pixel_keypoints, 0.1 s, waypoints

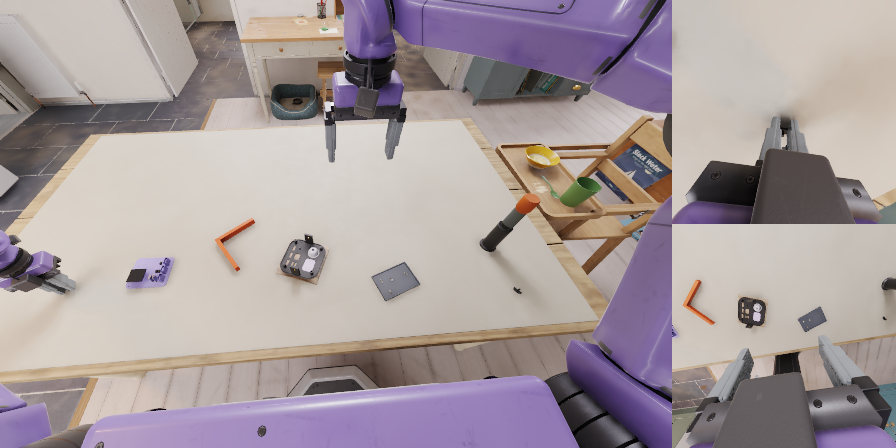R 44 -131 436, 0 59 81, 100 -6 5, 94. L -737 170 660, 0 60 80, -85 42 -31, 13. Base. Camera 652, 0 -59 -80

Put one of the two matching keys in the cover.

R531283501492392501554389500 L184562501226594504234589498 B500500499
